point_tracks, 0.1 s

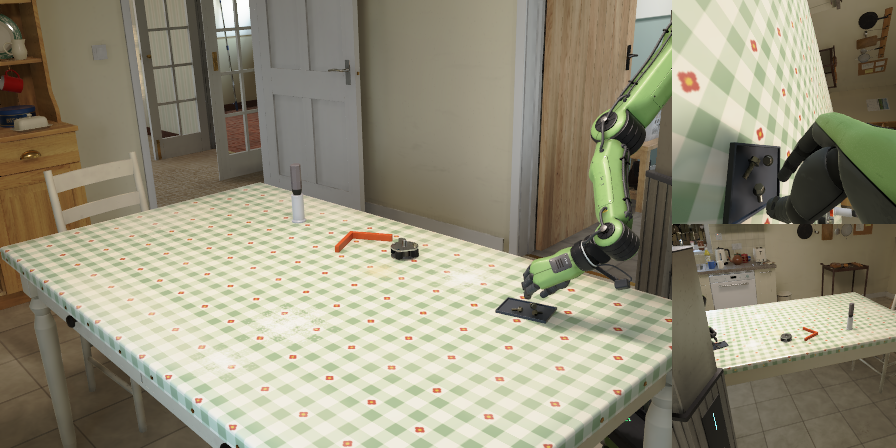R 442 155 1495, -9 51 86, -98 10 -17, 10, tips 15 29 125, 15 64 126, 6 43 74, -10 40 66. Base. Camera 686, -5 -95 -32
0: (555.7, 268.8, 1.392)
1: (542.0, 292.4, 1.498)
2: (529.2, 294.1, 1.493)
3: (0.015, 0.029, 0.125)
4: (0.015, 0.064, 0.126)
5: (0.006, 0.043, 0.074)
6: (-0.010, 0.040, 0.066)
base: (0.000, 0.000, 0.000)

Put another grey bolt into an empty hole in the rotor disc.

0: (552.8, 272.2, 1.404)
1: (540.0, 296.9, 1.508)
2: (527.2, 298.6, 1.503)
3: (0.015, 0.028, 0.125)
